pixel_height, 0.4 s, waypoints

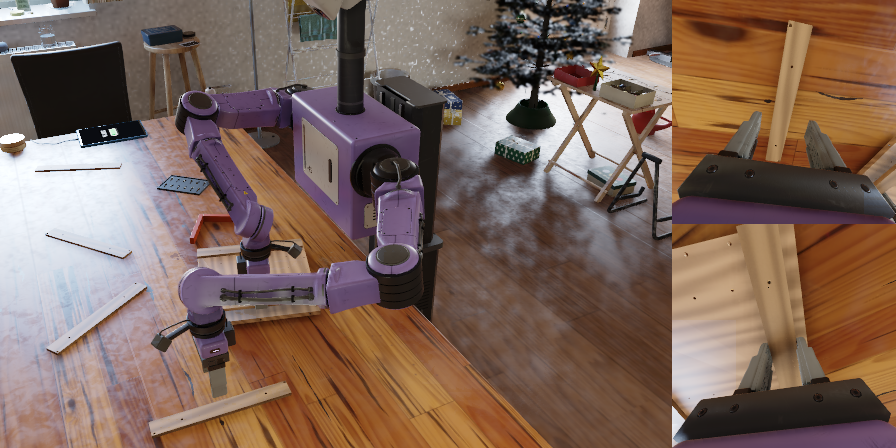R -179 938 1216, 0 100 0, 18 0 -98, 35. L -235 898 917, 0 100 0, -40 0 92, 61. Base. Camera 987, 0 52 86, 100 0 0

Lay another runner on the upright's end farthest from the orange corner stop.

R260299041500500500490 L213376089 B500500500
